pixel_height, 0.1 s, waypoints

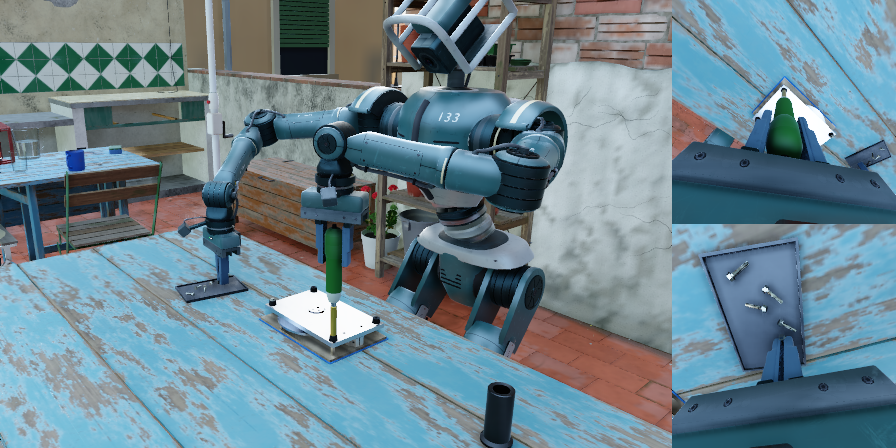R -268 551 1332, 0 100 0, -58 0 82, 3. L 0 370 996, 0 100 0, -94 0 34, 34. Base. Camera 567, 0 30 96, 100 -1 0

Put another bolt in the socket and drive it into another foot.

R222278014500500500497 L333260190500500500466 B500500500
